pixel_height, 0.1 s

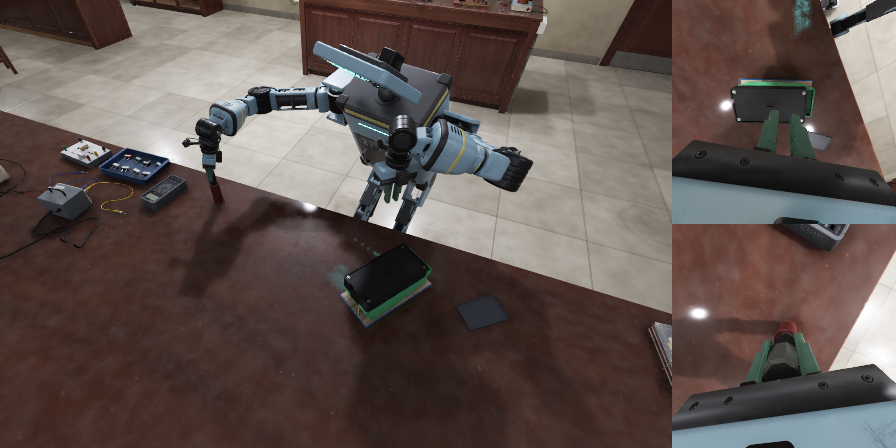R -496 868 1105, -21 98 -4, -20 0 98, 29. L 170 659 749, 0 100 -1, 93 0 37, 16. Base. Camera 1009, 1 72 70, 100 -1 0

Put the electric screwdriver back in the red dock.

R209175139500500500490 L390196350500500500500
